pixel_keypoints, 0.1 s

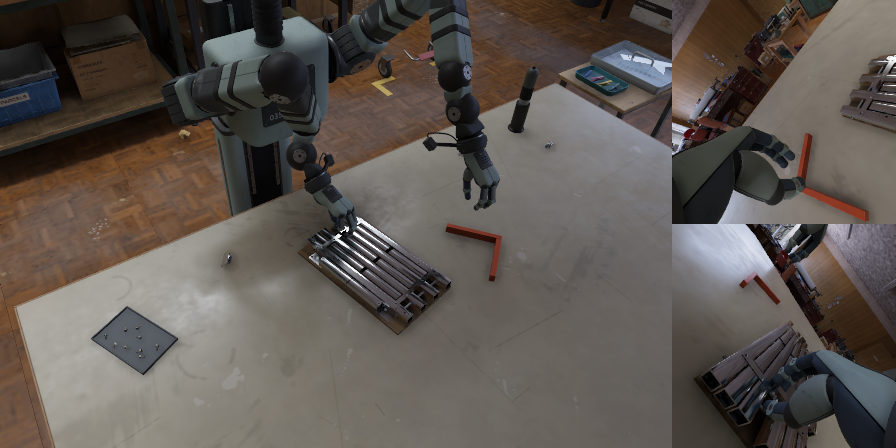R 17 12 1255, 8 80 60, 74 35 -57, 22, tips 12 22 104, 20 57 105, 6 56 106, -8 34 55. L 306 -53 1176, -2 70 72, -55 -60 58, 22, tips 12 -22 104, 19 -56 106, 5 -57 105, -8 -34 55. Base. Camera 939, 1 -70 -71

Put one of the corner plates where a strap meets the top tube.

R502442498500501497511509500t500500500i500500500m500499500r500500500 L647400500628454502643472498t500500500i500500500m500500500r500500500 B500500500
